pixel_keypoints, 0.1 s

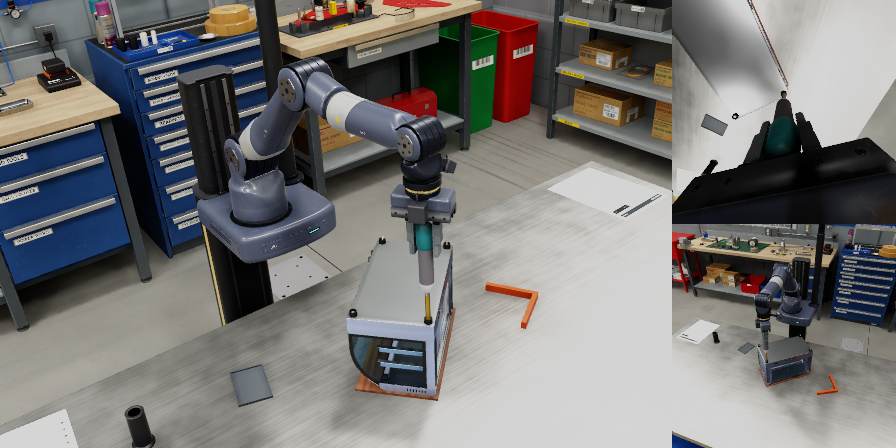R 168 45 1329, 10 86 49, 92 12 -38, 35. Base. Camera 1088, -9 -86 -50

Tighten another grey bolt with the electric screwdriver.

R586455502583538497592540507 B500500500
